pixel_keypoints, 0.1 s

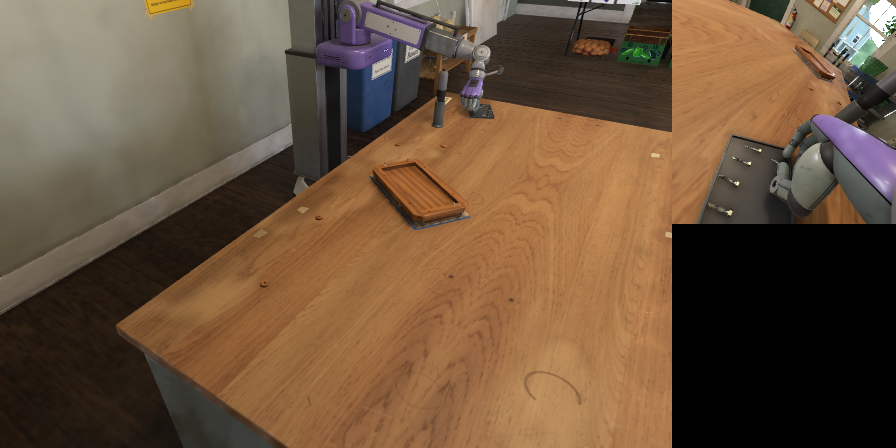R 568 -455 1818, 11 85 52, -51 50 -70, 0, tips 18 36 104, 19 60 104, 7 37 87, -8 31 77, -18 32 70. Base. Camera 698, -2 -82 -58

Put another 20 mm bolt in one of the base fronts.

R638292501637334502636337502t500500500i500500500m500500500r500501500l500500500 B500500500
